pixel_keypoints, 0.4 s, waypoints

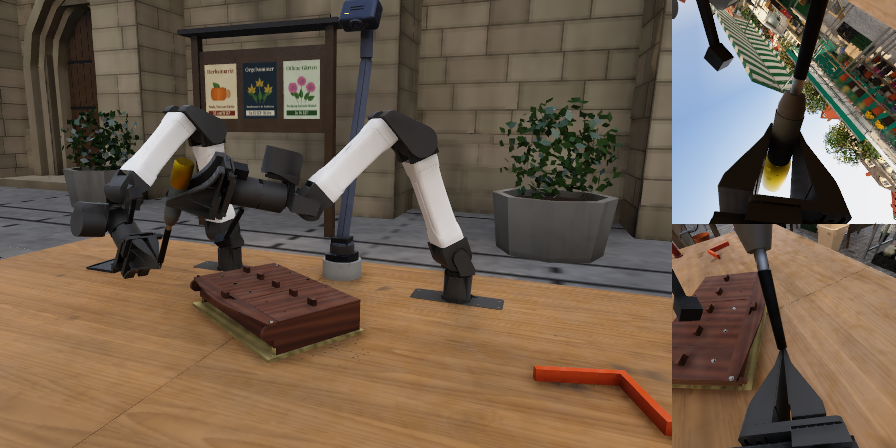R -348 76 941, 59 64 -50, -69 8 -72, 2. L -292 -44 862, -89 -16 -43, 27 57 -78, 29. Camera 368, 1 -98 -19

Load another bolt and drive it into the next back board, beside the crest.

R298498499325556496317558500 L402479500337470502337452497
